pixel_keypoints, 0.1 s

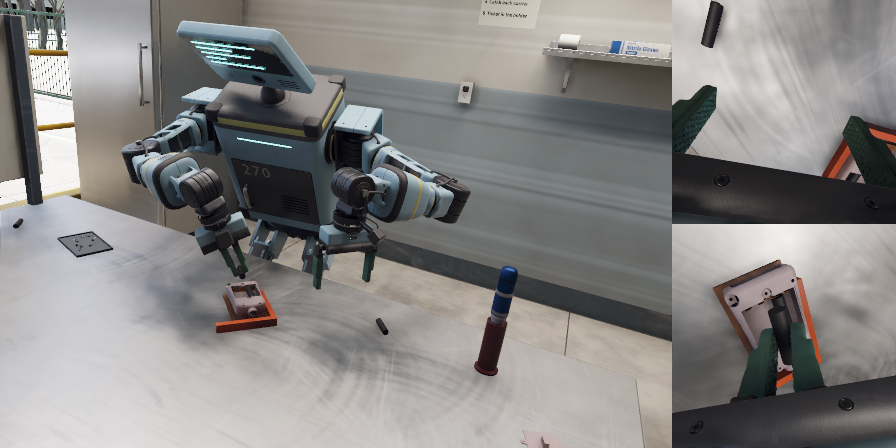R -222 103 1132, 31 86 40, 91 -40 15, 13. L 14 120 1065, -10 93 35, -89 7 -45, 110. Base. Camera 603, 10 -93 -35

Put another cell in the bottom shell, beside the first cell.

R384509498402578498410573498 L511504500
